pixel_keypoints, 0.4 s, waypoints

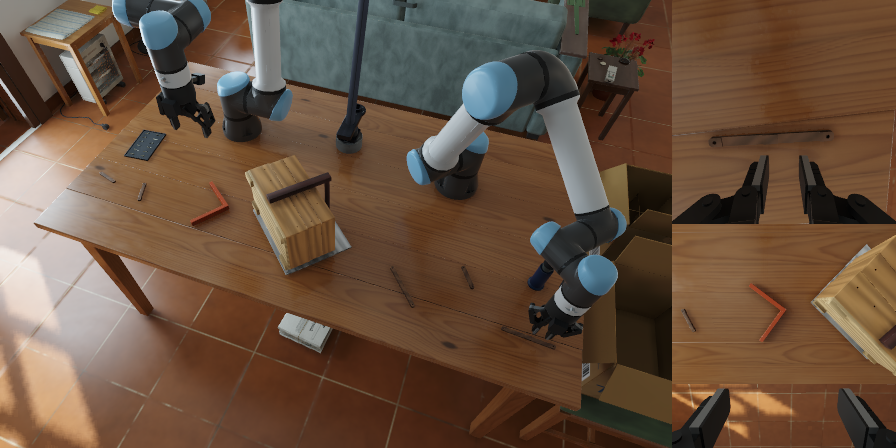R -380 -251 1165, -1 60 80, 94 27 -20, 85. L 546 278 1164, -4 62 78, 89 38 -26, 26. Camera 1169, 0 -60 -80

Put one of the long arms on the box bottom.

L731627500717668496703648505
